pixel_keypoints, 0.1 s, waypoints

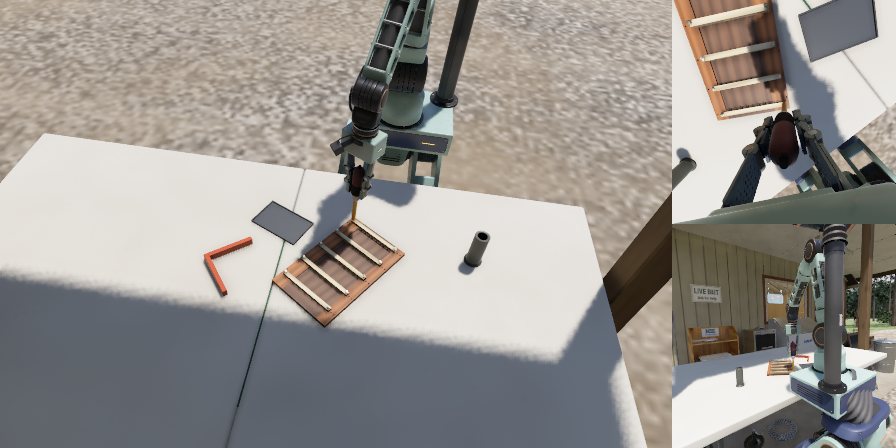R 55 -96 1277, -7 67 74, -78 -49 38, 30. Base. Camera 1035, 5 -66 -75

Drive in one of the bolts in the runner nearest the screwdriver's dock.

R525392503523449506517442498 B500500500
